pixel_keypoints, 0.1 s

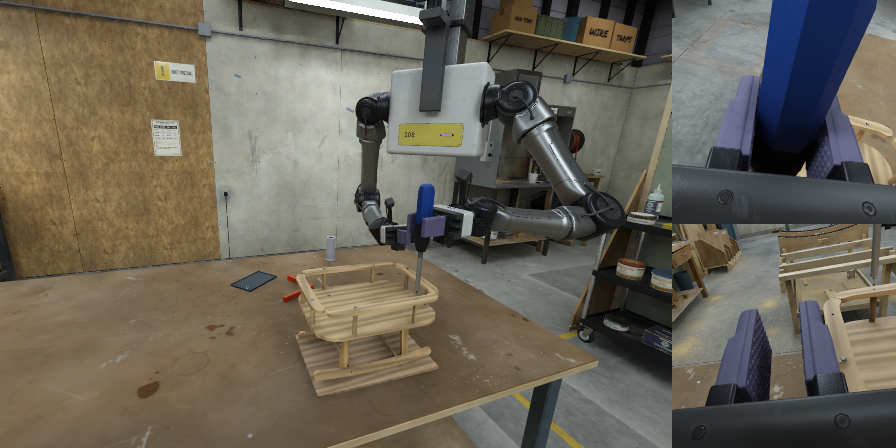R 216 38 897, 34 8 -94, -94 6 -34, 22. L 171 2 643, -87 11 -48, -49 -23 84, 32. Base. Camera 519, 3 -97 -25

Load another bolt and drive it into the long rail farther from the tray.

R553512500 L622492499576498491589505507 B500500500
